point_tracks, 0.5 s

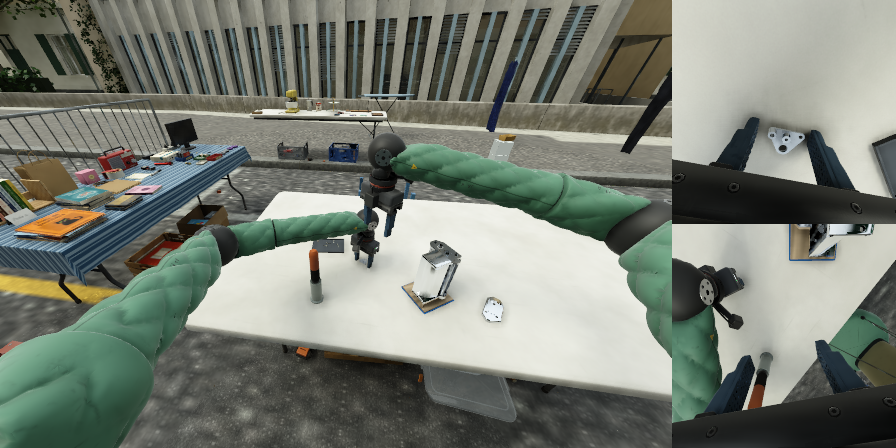R 118 5 641, 0 82 57, 59 46 -66, 70. L 115 157 948, 0 82 57, -73 -39 57, 56. Base. Camera 677, 0 -83 -56
0: (381.1, 186.2, 0.573)
1: (365.5, 217.8, 0.671)
2: (388.0, 232.3, 0.611)
10: (364.3, 237.9, 0.879)
11: (355.3, 255.9, 0.969)
12: (369.5, 264.5, 0.926)
base: (0.000, 0.000, 0.000)

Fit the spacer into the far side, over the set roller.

0: (381.0, 186.2, 0.573)
1: (365.5, 217.8, 0.671)
2: (388.0, 232.2, 0.611)
10: (364.2, 237.9, 0.880)
11: (357.6, 257.5, 0.962)
12: (366.8, 263.0, 0.934)
